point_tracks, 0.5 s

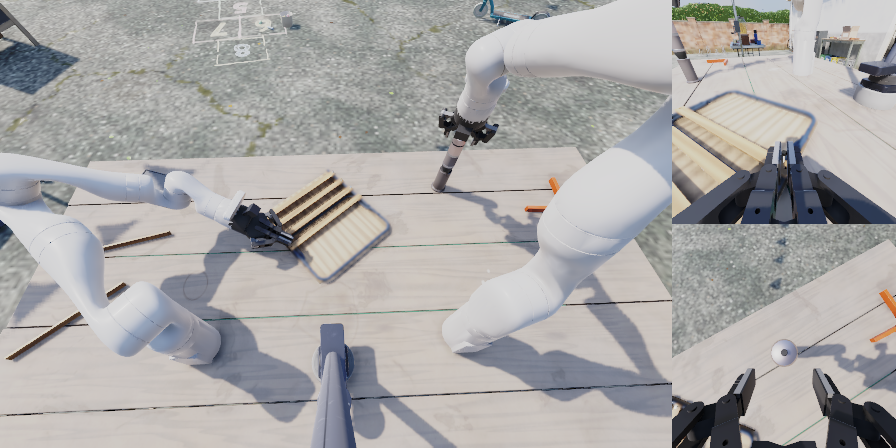R 334 -235 799, 20 16 97, 88 40 -25, 63. L -149 39 851, 90 42 12, -31 81 -50, 6. Camera 811, 0 -52 -85
0: (471.5, 111.3, 0.683)
1: (445.5, 129.7, 0.809)
2: (476.0, 139.9, 0.789)
10: (242.9, 219.0, 0.837)
11: (280.7, 240.7, 0.845)
12: (284.3, 233.0, 0.858)

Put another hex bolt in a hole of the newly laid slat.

0: (471.6, 111.4, 0.683)
1: (445.5, 129.7, 0.809)
2: (476.1, 139.9, 0.789)
10: (244.5, 221.3, 0.845)
11: (282.1, 242.4, 0.854)
12: (285.3, 235.6, 0.865)
